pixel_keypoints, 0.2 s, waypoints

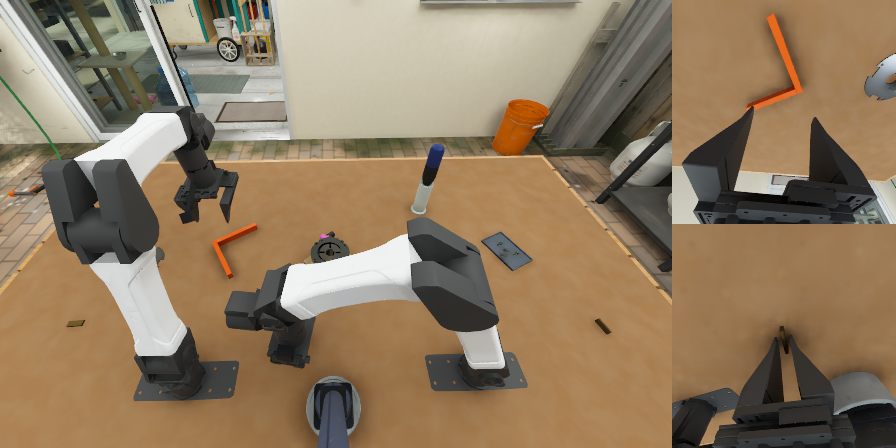R -77 238 625, 1 66 75, 99 11 -11, 16. L -314 -14 696, -1 60 80, -100 -3 1, 75. Camera 1403, 0 -66 -75

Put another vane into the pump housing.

R459619502 L357440500
